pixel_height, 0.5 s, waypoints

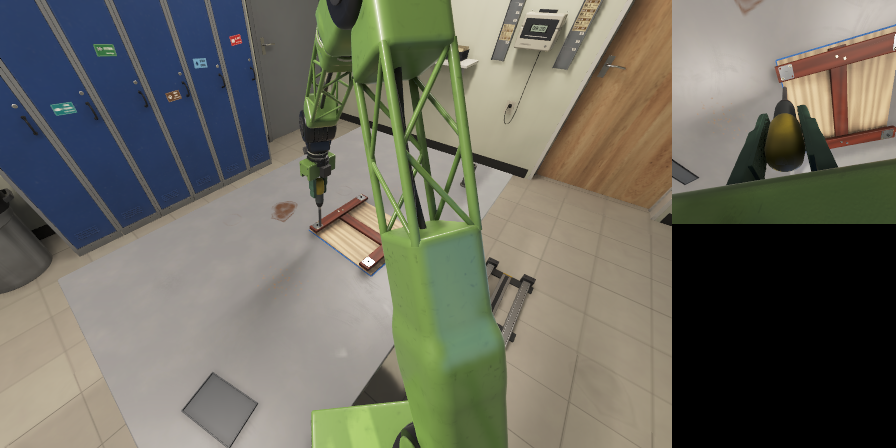R -60 543 755, -3 100 3, 71 0 70, 34. Base. Head -5 42. Camera 748, 0 67 74, 100 0 0

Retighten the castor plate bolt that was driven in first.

R356209216500500500488 B500500500 E501500
